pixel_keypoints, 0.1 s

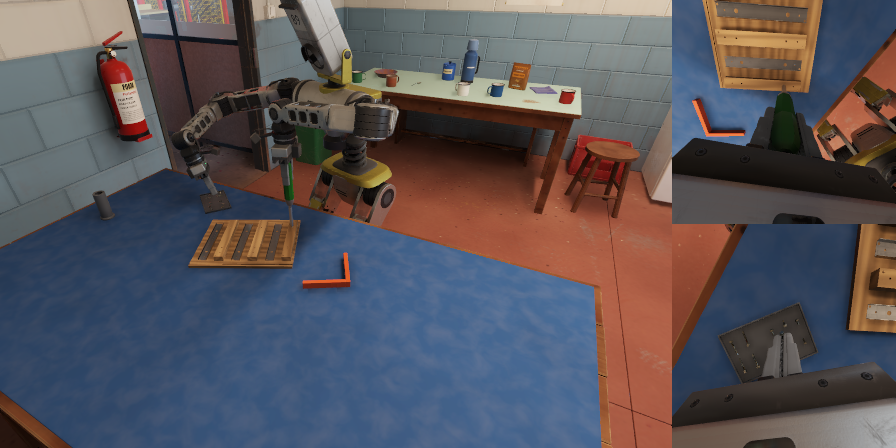R -455 -123 1424, 36 81 46, 25 39 -89, 2. L -148 -139 1178, 1 84 54, 19 -53 82, 28. Base. Camera 734, -1 -84 -55

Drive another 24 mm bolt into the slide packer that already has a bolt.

R360411498383450484382451490 L448379503453431493451435512
